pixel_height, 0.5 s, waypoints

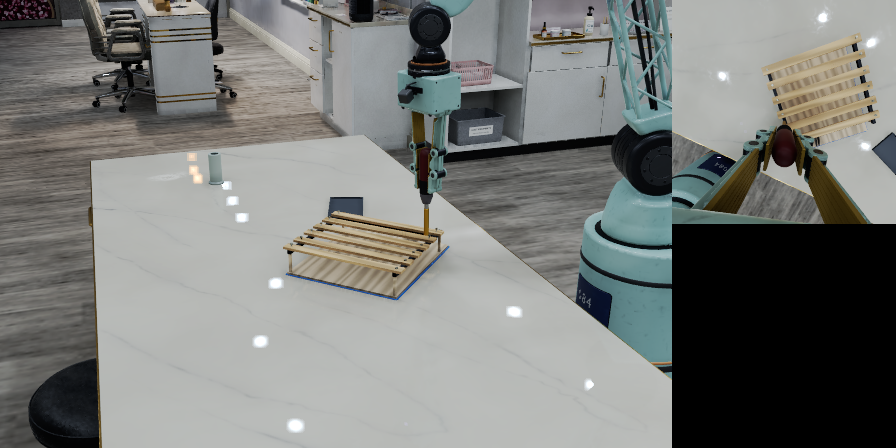R 198 568 1655, 2 100 0, -57 1 82, 32. Base. Camera 786, 0 38 93, 100 1 0

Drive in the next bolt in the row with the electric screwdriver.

R430177215501500500483 B500500500
